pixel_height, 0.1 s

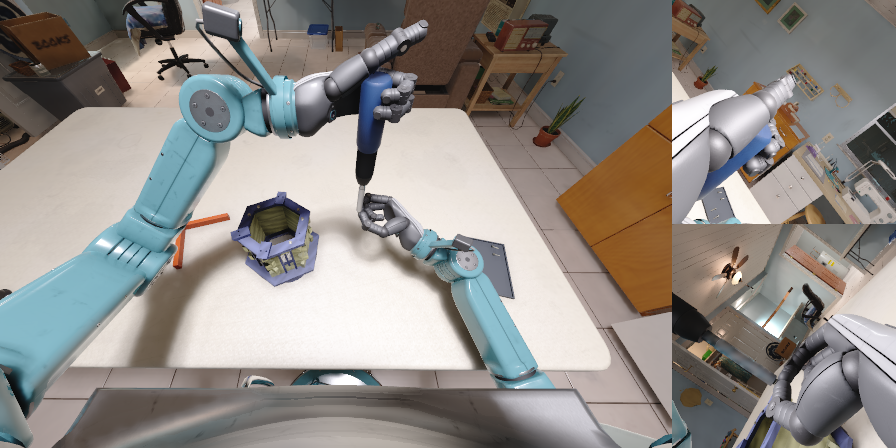R 38 350 270, -98 -19 -11, -11 -2 99, 0, tips 18 41 106, 19 54 107, 7 45 63. L 87 125 229, 80 0 -60, -60 -3 -80, 0, tips 66 -94 80, 22 -45 80, 5 -40 77. Base. Head 0 55. Camera 524, 0 82 57, 100 0 0

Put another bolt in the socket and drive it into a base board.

R354212176500500500500t500504498i501496498m500499501 L418112399500500500500t497498500i500499496m500499495
